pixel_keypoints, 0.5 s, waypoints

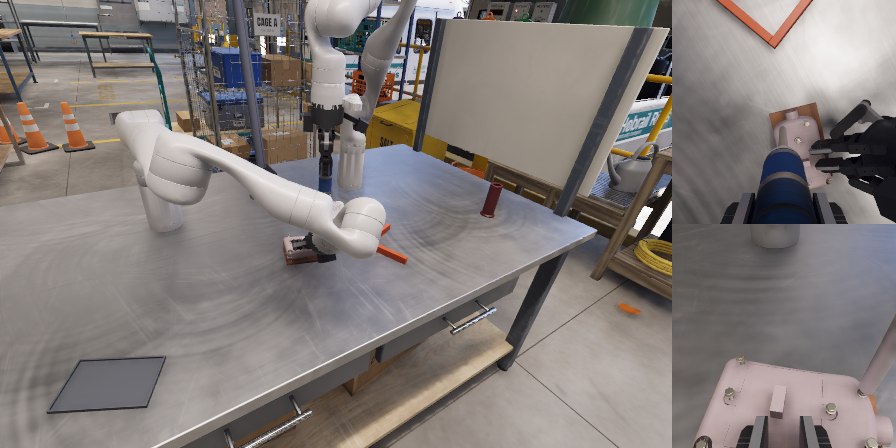R -67 47 870, -36 13 92, 91 -17 38, 19. L -26 -146 831, -5 86 51, 3 51 -86, 33. Camera 554, 6 -86 -52

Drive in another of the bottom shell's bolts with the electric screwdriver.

R488524506466532505479528505 L493331460491414469491404457
